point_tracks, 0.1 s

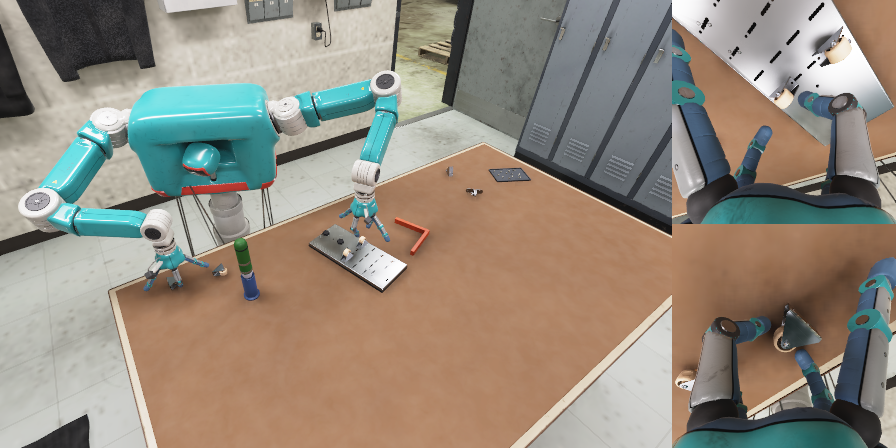R -489 168 1162, 0 77 64, -53 -55 65, 39, tips 0 -26 123, 90 0 114, 0 26 123, -92 0 113. L 88 17 1223, 1 77 63, -66 48 -58, 42, tips 0 28 124, 96 0 108, 0 -28 123, -92 0 112. Base. Camera 895, 0 -76 -65
0: (165.7, 249.3, 1.085)
1: (179.4, 283.5, 1.143)
2: (174.4, 271.3, 1.181)
3: (0.000, -0.026, 0.123)
4: (0.090, 0.000, 0.114)
5: (0.000, 0.026, 0.123)
6: (-0.092, 0.000, 0.113)
10: (363.5, 198.3, 1.147)
11: (356.0, 233.1, 1.205)
12: (367.7, 223.8, 1.241)
13: (0.000, 0.028, 0.124)
14: (0.096, 0.000, 0.108)
15: (0.000, -0.028, 0.123)
16: (-0.092, 0.000, 0.112)
base: (0.000, 0.000, 0.000)

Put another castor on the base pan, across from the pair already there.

0: (165.9, 249.3, 1.086)
1: (179.3, 283.2, 1.145)
2: (174.8, 271.7, 1.181)
3: (0.000, -0.022, 0.123)
4: (0.096, 0.000, 0.109)
5: (0.000, 0.023, 0.123)
6: (-0.096, 0.000, 0.108)
10: (363.5, 198.2, 1.147)
11: (355.9, 233.1, 1.205)
12: (367.7, 223.7, 1.241)
16: (-0.096, 0.000, 0.108)
